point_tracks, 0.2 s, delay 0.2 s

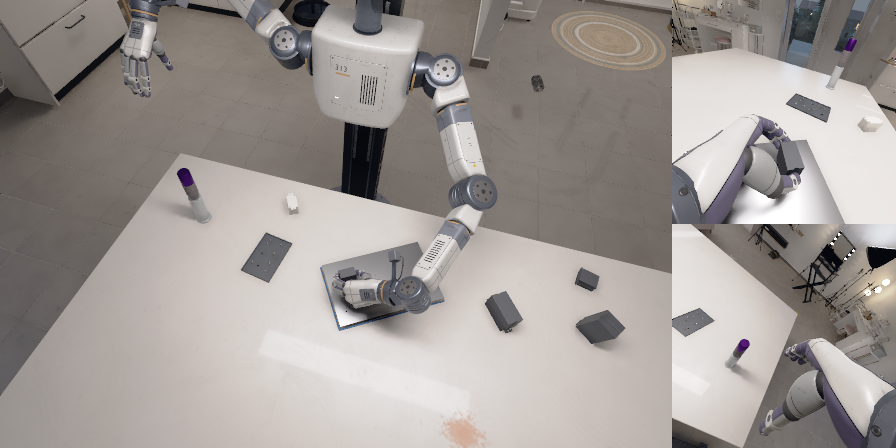R -468 -380 991, -2 56 83, -29 79 -54, 96, tips 15 -12 123, 21 106 124, 4 106 125, -13 107 122, -28 104 102. L 33 149 1072, -27 -19 94, 94 -27 22, 44, tips 16 -16 124, 24 -75 125, 7 -76 126, -10 -43 56, -22 -42 51. Base. Camera 1784, 2 -56 -83
0: (137.4, 33.3, 0.892)
1: (168.1, 65.5, 1.023)
2: (144.0, 91.3, 0.960)
3: (0.015, -0.012, 0.123)
4: (0.021, 0.106, 0.124)
5: (0.004, 0.106, 0.125)
6: (-0.013, 0.107, 0.122)
7: (-0.028, 0.104, 0.102)
10: (360.9, 290.8, 0.958)
11: (357.1, 272.3, 1.079)
12: (335.9, 279.1, 1.065)
13: (0.016, -0.016, 0.124)
14: (0.024, -0.075, 0.125)
15: (0.007, -0.076, 0.126)
16: (-0.010, -0.043, 0.056)
17: (-0.022, -0.042, 0.051)
base: (0.000, 0.000, 0.000)

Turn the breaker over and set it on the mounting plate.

0: (137.3, 33.3, 0.892)
1: (168.0, 65.5, 1.022)
2: (143.9, 91.3, 0.959)
10: (360.9, 290.8, 0.959)
11: (359.9, 271.4, 1.081)
12: (333.1, 280.0, 1.063)
13: (0.015, -0.008, 0.124)
14: (0.024, -0.086, 0.125)
15: (0.007, -0.085, 0.126)
16: (-0.010, -0.040, 0.063)
17: (-0.021, -0.040, 0.056)
